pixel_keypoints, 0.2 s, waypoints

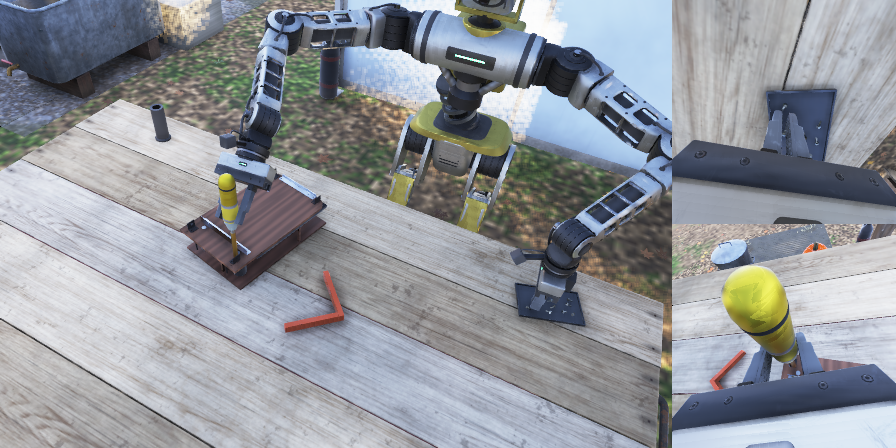R -217 -17 1018, -32 95 -8, -93 -29 22, 33. L 456 177 1127, -6 71 70, 40 -62 67, 7. Base. Camera 921, 6 -71 -70

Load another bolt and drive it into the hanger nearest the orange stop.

R413405500404491502385482499 L718563500699606502698622498 B500500500
